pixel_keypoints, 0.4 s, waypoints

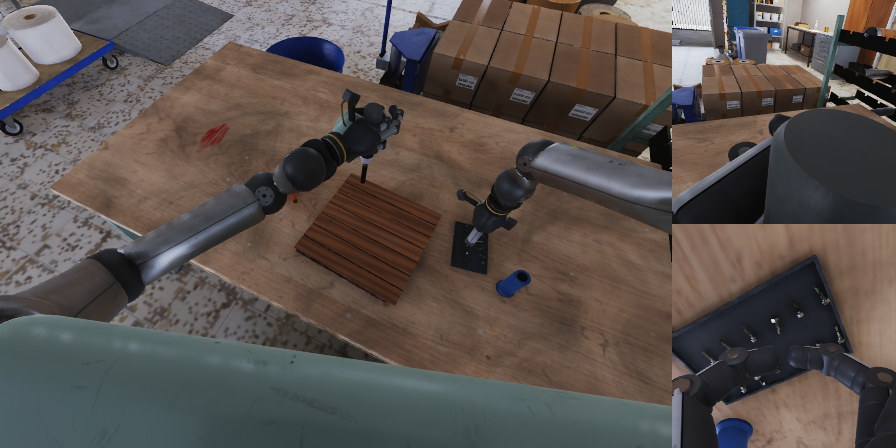R 387 30 840, 3 48 88, 63 -69 36, 5, tips 0 -12 129, 23 102 130, 0 10 131, -23 103 129. L 117 -229 602, 74 -58 34, 67 62 -41, 0, tips 0 -2 138, 23 31 54, 0 16 79, -23 34 49. Base. Camera 768, 0 -52 -86

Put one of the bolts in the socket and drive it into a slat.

R652483512632519511634513508t500500500i500500500m500500500r500500501 L514371498560333499553326499t500485492i500459466m500473441r500453470 B500500500
